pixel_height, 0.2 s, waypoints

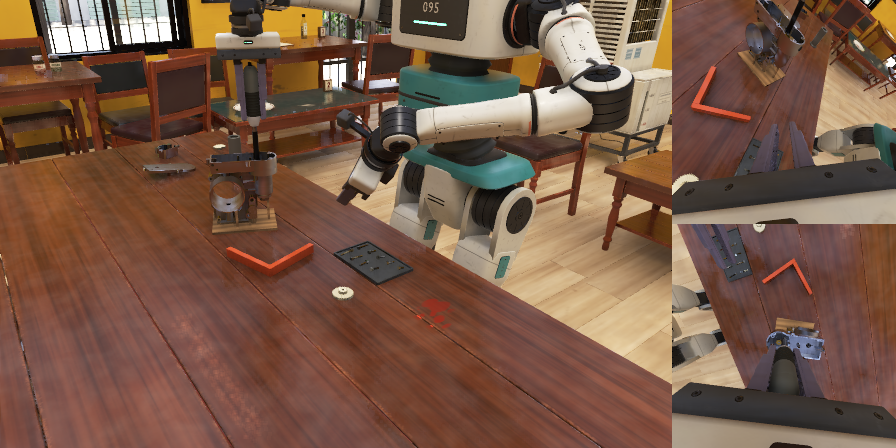R -180 284 1123, 1 100 1, -98 1 -19, 30. L 23 415 985, -31 70 64, 39 -51 76, 20. Base. Camera 553, 0 44 90, 100 -1 0

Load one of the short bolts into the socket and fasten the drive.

R252114266500500500470 L372219090484467448494 B500500500
